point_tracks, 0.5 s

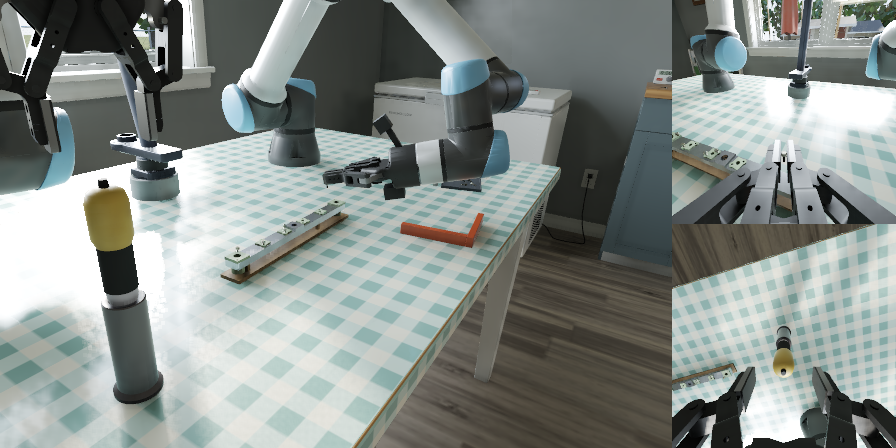R -178 -79 341, -3 92 39, -75 24 -62, 63. L 2 -88 836, -96 11 25, 19 -37 91, 6. Camera 342, 3 -92 -39
0: (67.3, -68.6, 0.294)
1: (153.4, 113.2, 0.366)
2: (35.5, 123.6, 0.315)
10: (401.1, 166.0, 0.806)
11: (337.6, 173.4, 0.848)
12: (335.0, 177.2, 0.824)

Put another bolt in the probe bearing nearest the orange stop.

0: (66.4, -68.8, 0.293)
1: (152.9, 113.2, 0.366)
2: (35.0, 123.8, 0.315)
10: (394.5, 188.1, 0.810)
11: (330.7, 191.3, 0.847)
12: (328.5, 194.5, 0.828)
